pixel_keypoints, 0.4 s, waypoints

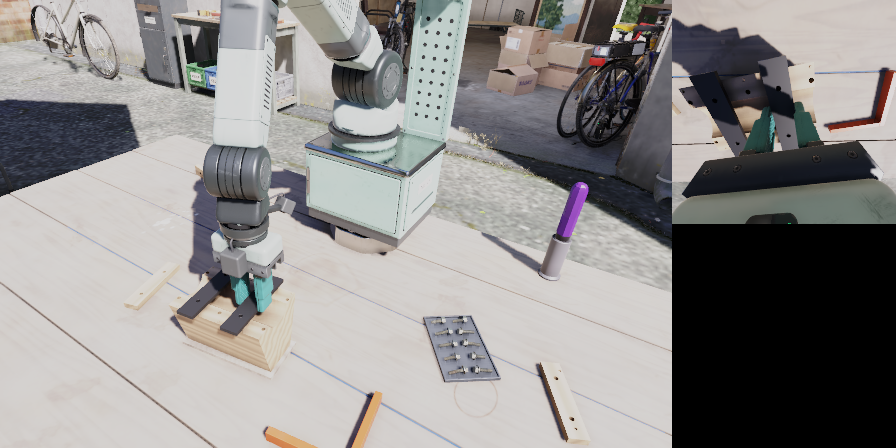R -133 118 689, -2 84 54, 91 23 -33, 30. Camera 596, 2 -85 -53

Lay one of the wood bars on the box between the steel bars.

R410516498400599503435617496
